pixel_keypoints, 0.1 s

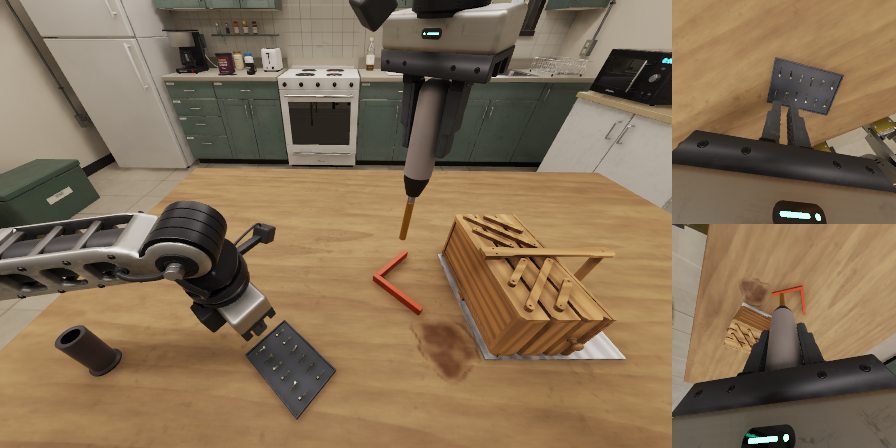R 110 -102 295, 9 72 69, -69 -45 56, 36. L -130 160 392, 8 69 72, 75 43 -50, 11. Base. Camera 490, 0 -78 -62

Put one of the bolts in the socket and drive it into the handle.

R612176494606380506573366487 L421618527447687504434664512 B500500500
